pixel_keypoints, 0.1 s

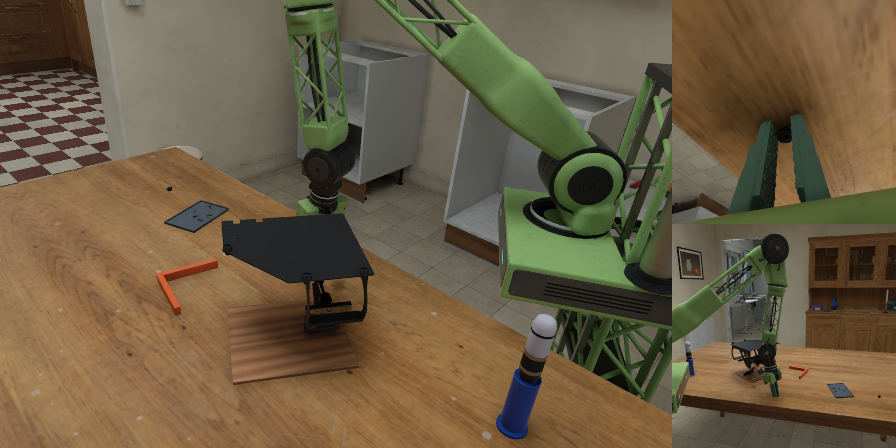R -51 56 1225, -15 79 59, -82 24 -53, 15. Base. Camera 643, 5 -87 -48

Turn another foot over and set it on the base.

R484470501483528497474533500
